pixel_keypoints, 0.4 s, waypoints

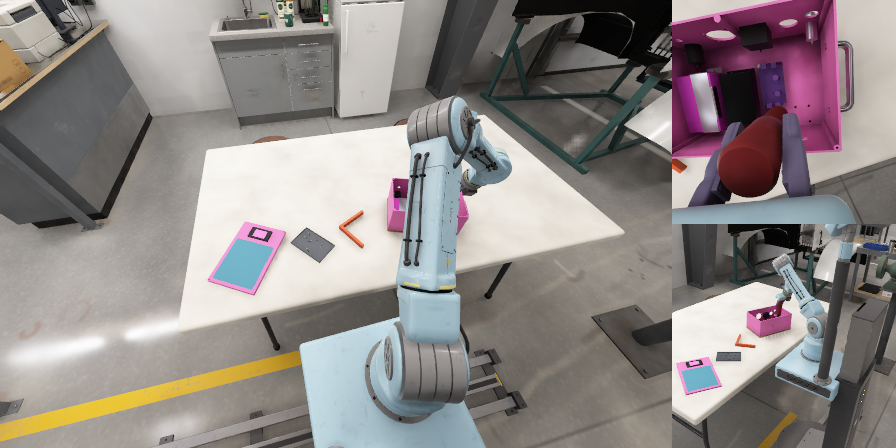R 428 -121 878, -1 21 98, 100 6 0, 34. Base. Camera 1567, 0 -63 -78

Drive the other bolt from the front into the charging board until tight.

R638429502616448502622448502 B500499500
